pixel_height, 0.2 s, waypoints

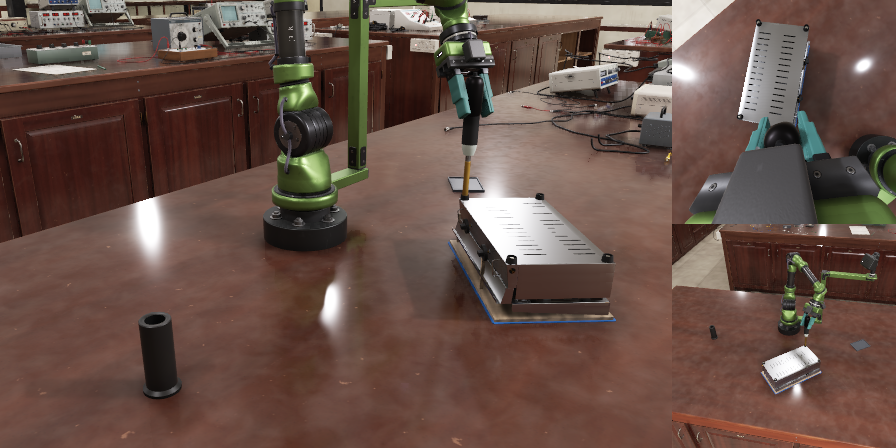R 252 211 1142, 18 85 -50, -93 -2 -38, 39. Camera 479, 0 35 94, 100 0 0

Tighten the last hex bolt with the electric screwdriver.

R473109267501500500490
